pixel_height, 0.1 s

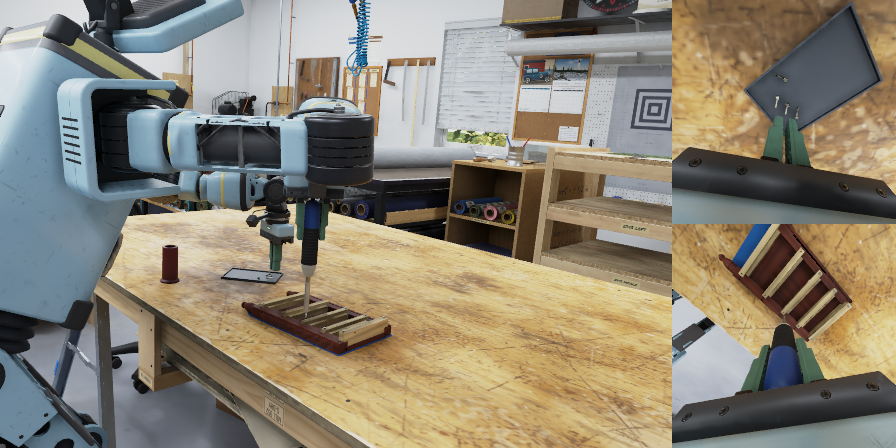R -34 232 1085, 0 100 -1, 98 0 22, 32. L -139 414 1488, 0 100 0, -54 0 84, 6. Base. Camera 447, 1 19 98, 100 -6 0

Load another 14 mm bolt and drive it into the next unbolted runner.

R310232216500500500468 L273266029500501500502 B500500500
